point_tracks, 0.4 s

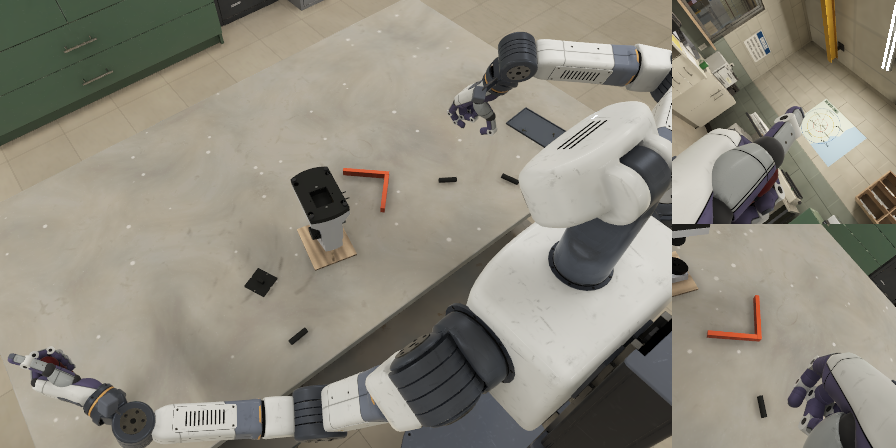R 310 -208 1198, 24 70 67, -68 -37 63, 25, tips 17 19 107, 17 75 107, 6 44 74, -10 41 66, -21 39 59. L -507 200 943, -35 -85 39, 92 -24 30, 0, tips 69 -93 79, 22 -38 76, 5 -33 69, -11 -29 62, -29 -42 73. Base. Camera 1165, -6 -58 -81
0: (468.4, 84.0, 1.118)
1: (480.9, 133.2, 1.184)
2: (464.1, 128.1, 1.212)
3: (0.017, 0.019, 0.107)
4: (0.017, 0.075, 0.107)
5: (0.006, 0.044, 0.074)
6: (-0.010, 0.041, 0.066)
7: (-0.021, 0.039, 0.059)
10: (59.5, 401.9, 0.897)
11: (55.5, 333.8, 0.946)
12: (43.3, 337.2, 0.940)
13: (0.069, -0.093, 0.079)
14: (0.022, -0.038, 0.076)
15: (0.005, -0.033, 0.069)
16: (-0.011, -0.029, 0.062)
17: (-0.029, -0.042, 0.073)
base: (0.000, 0.000, 0.000)

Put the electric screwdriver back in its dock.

0: (468.3, 84.1, 1.118)
1: (481.0, 133.1, 1.184)
2: (464.1, 128.0, 1.213)
4: (0.017, 0.075, 0.108)
10: (69.3, 407.3, 0.924)
11: (64.6, 341.1, 0.975)
12: (52.8, 344.6, 0.969)
13: (0.064, -0.096, 0.080)
14: (0.022, -0.039, 0.072)
15: (0.005, -0.036, 0.063)
16: (-0.012, -0.031, 0.057)
17: (-0.029, -0.043, 0.072)
